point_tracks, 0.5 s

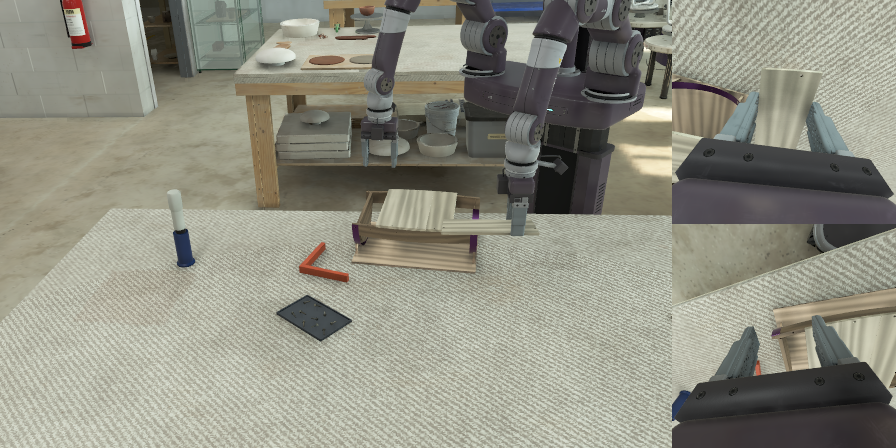R 123 -174 1740, 4 89 46, 97 7 -22, 68. L 404 -2 1411, 5 88 47, -11 47 -88, 61. Base. Camera 841, -4 -88 -46
0: (378.6, 119.0, 1.685)
1: (363.5, 159.8, 1.750)
2: (394.7, 161.2, 1.731)
10: (518.9, 173.1, 1.355)
11: (516.8, 230.6, 1.376)
12: (511.7, 213.9, 1.447)
base: (0.000, 0.000, 0.000)

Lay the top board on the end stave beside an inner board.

0: (378.6, 118.9, 1.685)
1: (363.5, 159.8, 1.750)
2: (394.7, 161.2, 1.731)
10: (495.6, 158.0, 1.394)
11: (482.0, 211.0, 1.431)
12: (501.3, 201.4, 1.470)
